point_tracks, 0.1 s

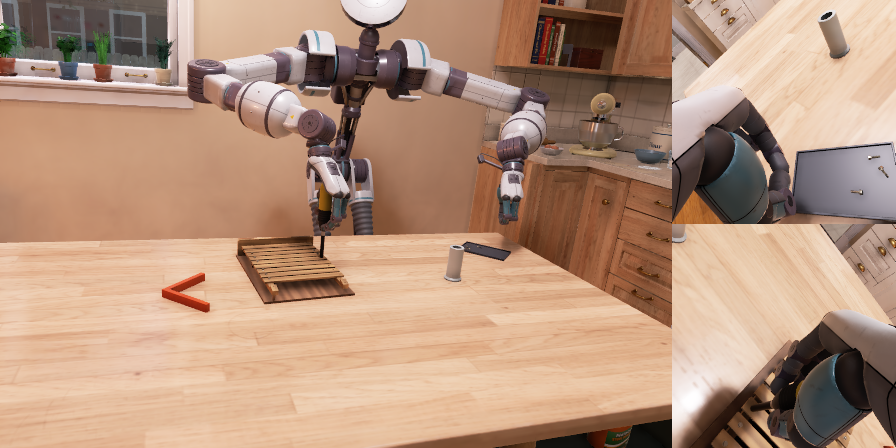R -31 -6 1413, -28 90 35, 55 44 -70, 18, tips 22 39 152, 33 76 154, 9 80 153. L 533 1 1684, -7 96 29, 6 -28 96, 0, tips 24 -50 133, 28 -64 135, 9 -55 88. Base. Camera 539, 8 -95 -29
0: (336.0, 179.1, 1.371)
1: (319.6, 217.4, 1.426)
2: (327.3, 223.8, 1.399)
3: (0.022, 0.039, 0.152)
4: (0.033, 0.076, 0.154)
5: (0.009, 0.080, 0.153)
10: (508.8, 186.4, 1.650)
11: (501.7, 222.3, 1.694)
12: (503.2, 224.1, 1.674)
13: (0.024, -0.050, 0.133)
14: (0.028, -0.064, 0.135)
15: (0.009, -0.055, 0.088)
base: (0.000, 0.000, 0.000)

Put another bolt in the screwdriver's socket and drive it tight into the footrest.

0: (335.8, 179.8, 1.372)
1: (321.0, 219.4, 1.422)
2: (325.8, 223.3, 1.405)
3: (0.024, 0.062, 0.144)
4: (0.032, 0.070, 0.152)
5: (0.008, 0.066, 0.147)
10: (508.7, 186.4, 1.650)
11: (501.6, 222.3, 1.694)
12: (503.2, 224.1, 1.675)
13: (0.024, -0.051, 0.132)
14: (0.028, -0.064, 0.134)
15: (0.009, -0.055, 0.087)
